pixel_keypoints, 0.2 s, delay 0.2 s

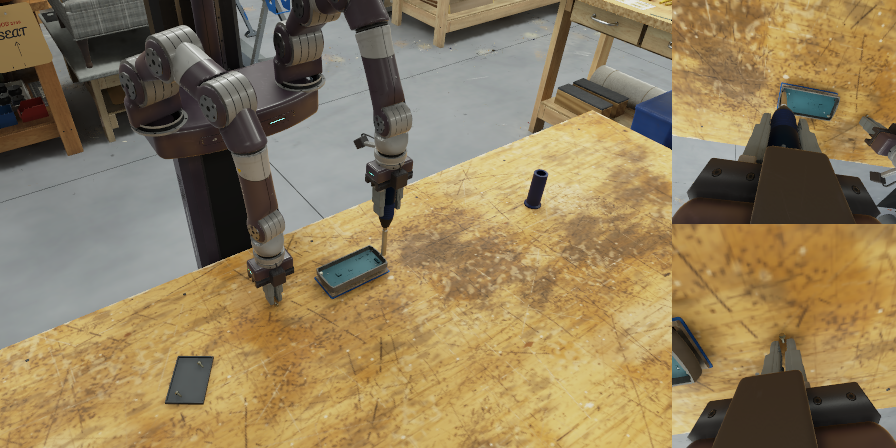R -148 170 1327, 0 76 65, -85 34 -40, 10. L 117 -42 1284, 1 76 65, -84 35 -41, 37. Base. Camera 1767, 0 -76 -65

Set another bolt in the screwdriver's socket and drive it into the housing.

R433554504444604505430613503 L552405499542476501558465498 B500500500
